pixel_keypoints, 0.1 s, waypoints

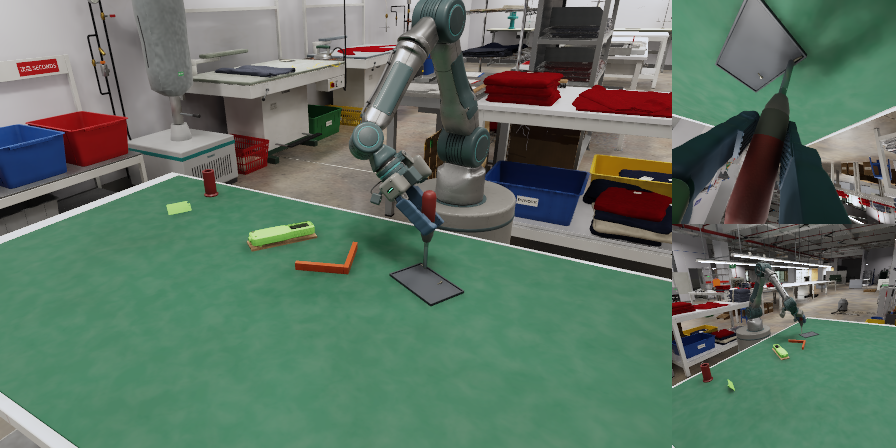R 229 -2 1088, 64 77 -2, 47 -37 80, 32. Base. Camera 588, -2 -90 -43

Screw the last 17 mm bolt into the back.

R565437502594503501600494492 B500501500
